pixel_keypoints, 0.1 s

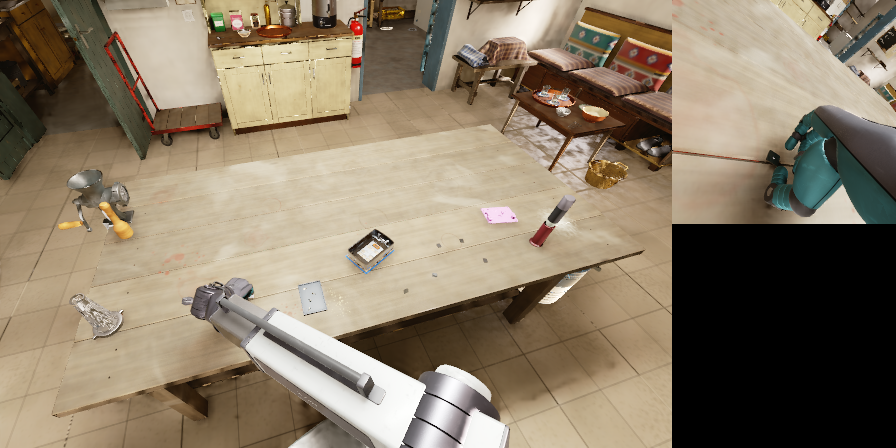R -317 251 985, 1 68 74, 20 -72 66, 9, tips 17 28 104, 18 68 105, 7 36 87, -9 32 78, -18 32 70. Base. Camera 904, 0 -68 -73

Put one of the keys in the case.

R393583501400621498405605504t500500500i499500500m500500500r500500500l500500500
